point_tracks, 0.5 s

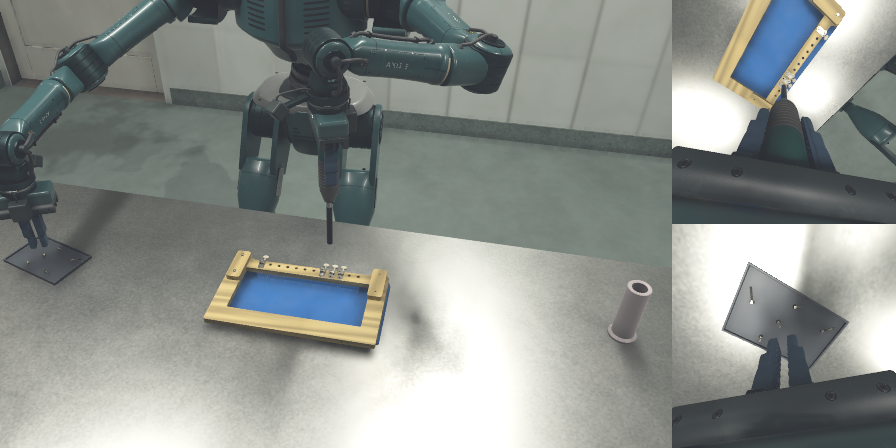R -587 32 1241, 1 80 60, 97 -15 18, 10. L -13 -89 1063, 1 79 61, -19 -60 78, 35. Base. Camera 832, 0 -80 -61
0: (18.0, 188.7, 1.169)
1: (29.3, 240.6, 1.239)
2: (45.3, 238.2, 1.244)
10: (326.6, 105.7, 0.989)
11: (324.7, 161.5, 1.084)
12: (330.5, 179.0, 1.041)
base: (0.000, 0.000, 0.000)

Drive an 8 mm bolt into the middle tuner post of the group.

0: (20.9, 200.5, 1.186)
1: (31.2, 250.6, 1.256)
2: (47.0, 248.7, 1.260)
10: (326.5, 105.1, 0.989)
11: (326.4, 166.3, 1.070)
12: (328.6, 172.9, 1.054)
